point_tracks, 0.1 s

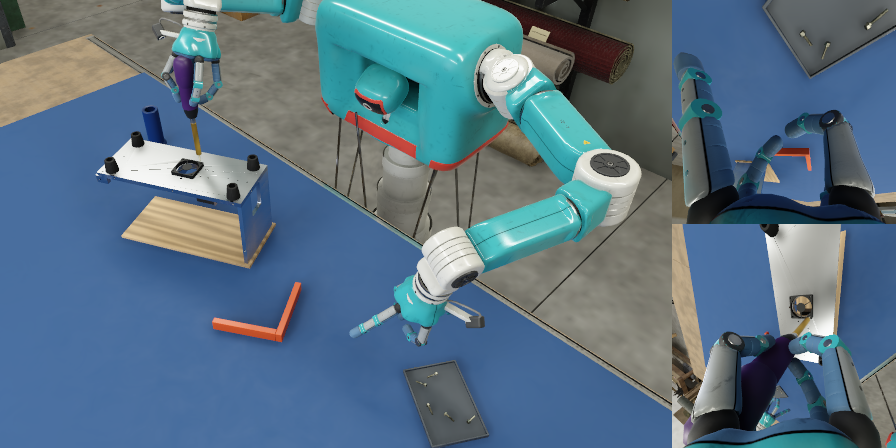R -267 -231 1155, -18 93 31, 91 4 40, 24, tips 0 -22 121, 16 0 118, 0 15 118, -21 0 120. L 113 168 1049, -24 56 79, 32 82 -48, 9, tips 0 11 111, 94 0 110, 0 -11 111, -92 0 112. Base. Camera 910, 1 -75 -66
0: (197.8, 31.2, 1.118)
1: (178.4, 96.5, 1.147)
2: (202.3, 99.4, 1.164)
3: (0.000, -0.022, 0.121)
4: (0.016, 0.000, 0.118)
5: (0.000, 0.015, 0.118)
6: (-0.021, 0.000, 0.120)
10: (427.9, 289.2, 0.954)
11: (405.4, 330.9, 1.042)
12: (399.1, 315.5, 1.056)
13: (0.000, 0.011, 0.111)
14: (0.094, 0.000, 0.110)
15: (0.000, -0.011, 0.111)
16: (-0.092, 0.000, 0.112)
base: (0.000, 0.000, 0.000)

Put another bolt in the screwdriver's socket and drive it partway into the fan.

0: (197.9, 30.4, 1.117)
1: (182.7, 96.3, 1.149)
2: (198.5, 98.2, 1.161)
3: (0.000, 0.004, 0.104)
4: (-0.004, -0.011, 0.105)
5: (-0.004, -0.001, 0.108)
6: (0.010, -0.010, 0.097)
10: (426.8, 299.3, 0.950)
11: (411.4, 347.2, 1.030)
12: (407.9, 332.2, 1.049)
14: (0.097, 0.000, 0.108)
16: (-0.095, 0.000, 0.109)
